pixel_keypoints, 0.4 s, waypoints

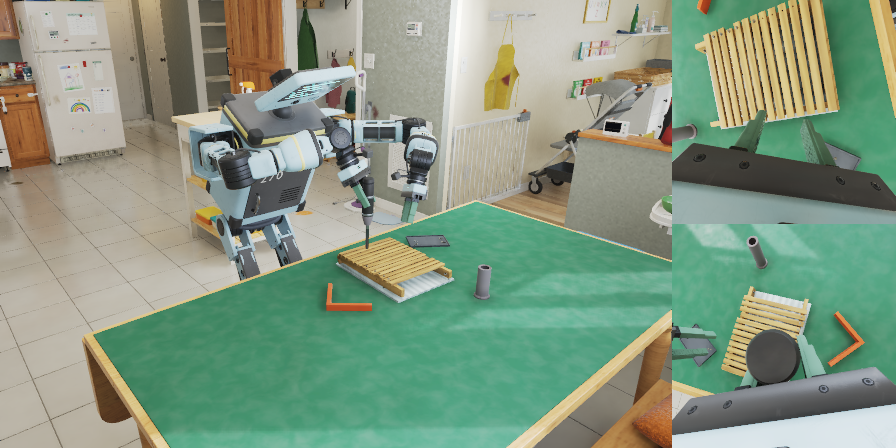R 100 -70 1605, 46 88 12, -44 34 -83, 36. L 245 -16 1808, -22 97 3, -21 -7 98, 49. Base. Camera 804, 0 -93 -37

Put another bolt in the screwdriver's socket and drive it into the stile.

R514412500534460497529468503 L582453539579497553577504557 B500500500
